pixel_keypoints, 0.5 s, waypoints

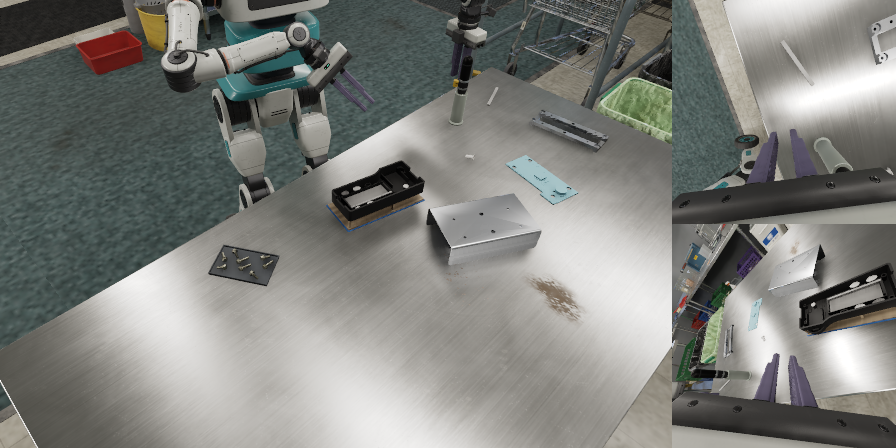R 83 -332 1459, 72 58 38, -69 68 26, 17. L 404 -497 1761, -2 71 71, 58 58 -57, 23. Base. Camera 1745, 1 -71 -70

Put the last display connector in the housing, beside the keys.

R498274500 L663250528661301530649297523 B500500500
